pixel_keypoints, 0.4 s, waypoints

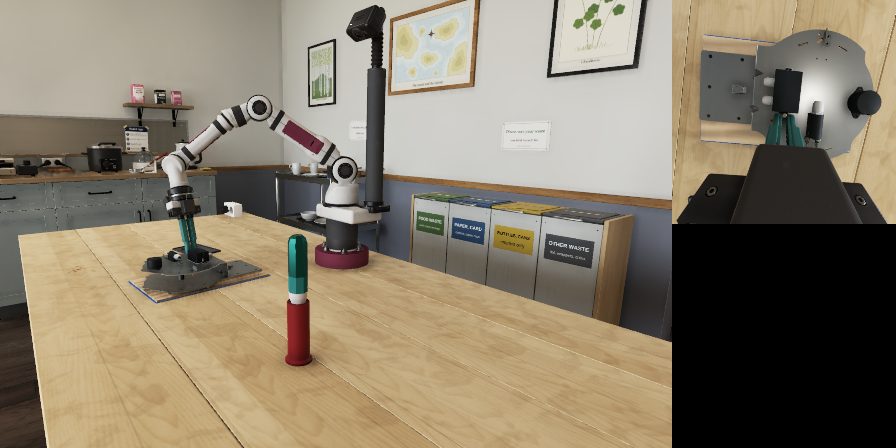R -403 71 1187, 19 98 -3, -74 13 -66, 6. Camera 377, 1 -98 -19

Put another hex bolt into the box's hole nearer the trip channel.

R348476500359537498353539503
